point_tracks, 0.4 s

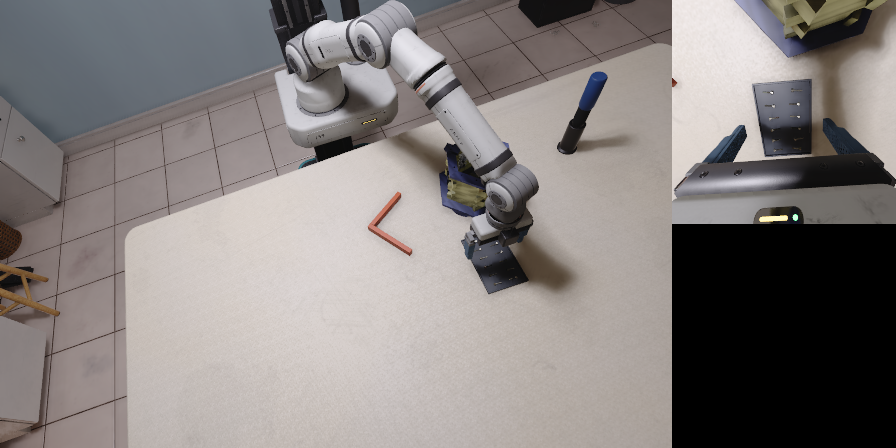R 360 48 937, 18 51 84, 95 -32 0, 110. Base. Camera 937, -17 -50 -85
0: (501.4, 216.5, 0.836)
1: (465.8, 253.3, 0.938)
2: (519.8, 234.9, 0.937)
base: (0.000, 0.000, 0.000)

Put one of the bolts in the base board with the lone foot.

0: (501.6, 215.5, 0.826)
1: (473.3, 247.1, 0.931)
2: (512.8, 237.4, 0.925)
